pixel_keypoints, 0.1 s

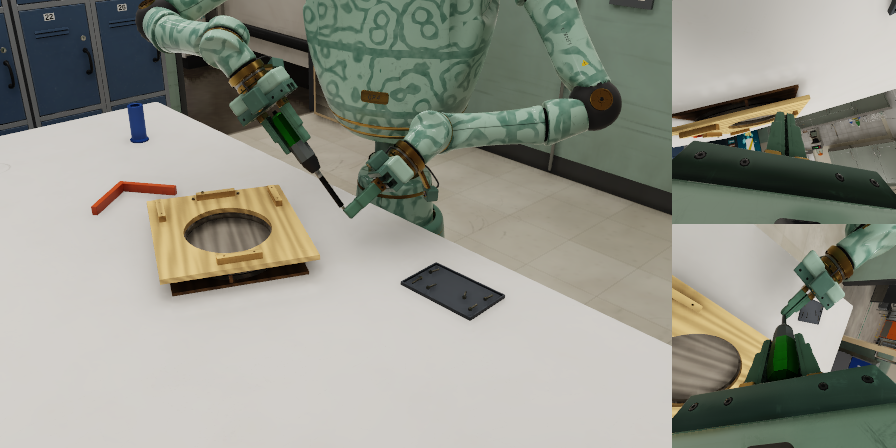R -73 -148 1235, 58 80 13, 76 -48 -45, 30. L 28 -25 1255, -73 68 -7, 14 5 -99, 2. Base. Camera 1402, 0 -89 -46

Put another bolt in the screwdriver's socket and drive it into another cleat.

R420293500452384497467369503 L562411500516478502514478498
